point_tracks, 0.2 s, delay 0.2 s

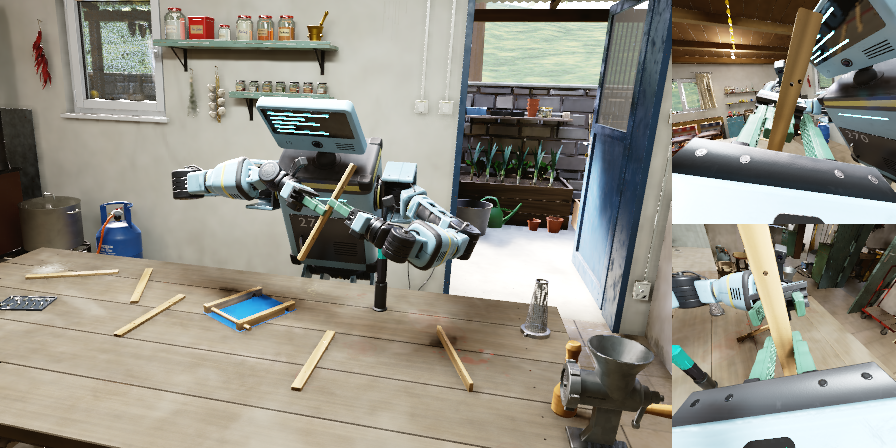R -31 -33 1419, 72 50 -47, -48 -12 -87, 24. L 6 -52 1401, -72 -50 47, 49 11 87, 48. Base. Camera 691, 3 -96 -26
0: (293.4, 189.9, 1.476)
1: (327.7, 212.0, 1.438)
2: (319.6, 209.7, 1.400)
10: (371.2, 226.4, 1.345)
11: (343.2, 205.5, 1.431)
12: (331.1, 201.8, 1.372)
base: (0.000, 0.000, 0.000)

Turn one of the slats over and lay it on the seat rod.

0: (293.3, 188.9, 1.475)
1: (325.5, 210.3, 1.427)
2: (321.8, 209.3, 1.410)
10: (383.8, 231.6, 1.330)
11: (354.1, 213.5, 1.420)
12: (341.7, 209.9, 1.362)
